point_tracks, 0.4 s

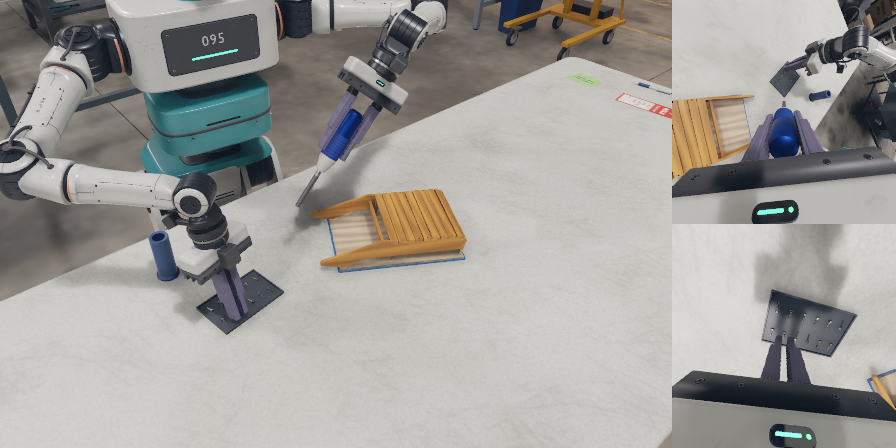R -190 164 1039, 17 83 54, 58 -52 62, 9. L -4 -149 1066, -53 82 22, -81 -41 -43, 37. Base. Camera 809, 0 -77 -63
0: (218.4, 259.3, 0.975)
1: (230.7, 313.5, 1.030)
2: (241.4, 303.9, 1.049)
10: (366.2, 94.4, 1.039)
11: (321.0, 140.5, 1.054)
12: (344.5, 154.1, 1.078)
base: (0.000, 0.000, 0.000)

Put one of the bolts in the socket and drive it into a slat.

0: (219.0, 262.0, 0.978)
1: (230.7, 316.4, 1.033)
2: (242.4, 305.9, 1.053)
10: (366.3, 93.8, 1.039)
11: (323.1, 141.0, 1.056)
12: (342.5, 152.4, 1.076)
